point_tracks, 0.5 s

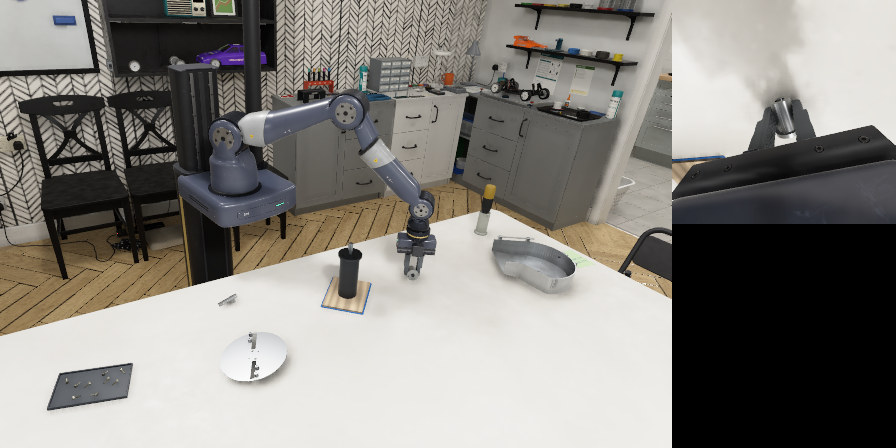R 234 144 1387, -5 89 46, 100 7 -1, 24. Base. Camera 776, 5 -88 -46
0: (416.2, 235.7, 1.332)
1: (403.7, 269.2, 1.388)
2: (418.1, 270.2, 1.387)
base: (0.000, 0.000, 0.000)

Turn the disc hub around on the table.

0: (414.3, 227.5, 1.315)
1: (406.1, 262.5, 1.368)
2: (411.9, 261.5, 1.375)
